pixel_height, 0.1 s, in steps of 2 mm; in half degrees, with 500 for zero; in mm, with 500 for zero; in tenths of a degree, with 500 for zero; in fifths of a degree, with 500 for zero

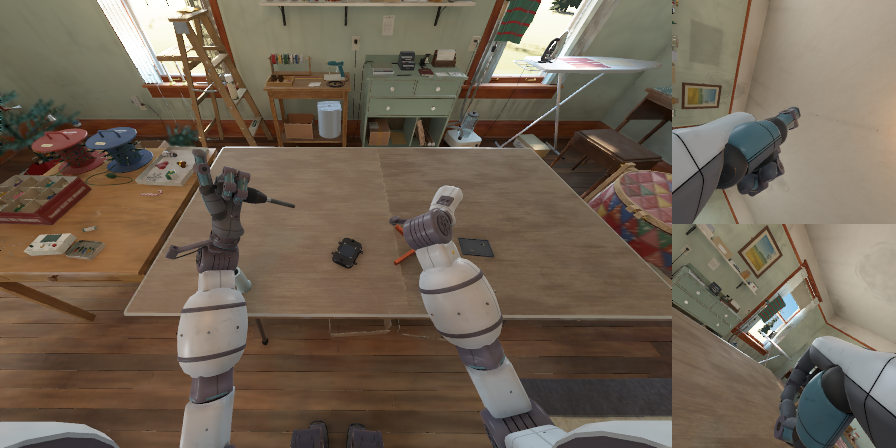R 359 524 491, 51 79 33, 42 -57 70, 0, tips 25 50 132, 28 66 134, 9 55 83. L -181 274 335, 64 -71 -29, 4 41 -91, 0, tips 87 -116 98, 31 -47 93, 7 -45 86. Base. Head 0 50. Camera 1491, 0 77 64, 100 0 0

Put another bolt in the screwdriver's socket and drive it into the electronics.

R440206495501490484501t501502499i500498499m500500500 L240180609501500500500t496498500i501500495m500498496 B500500500 E500501
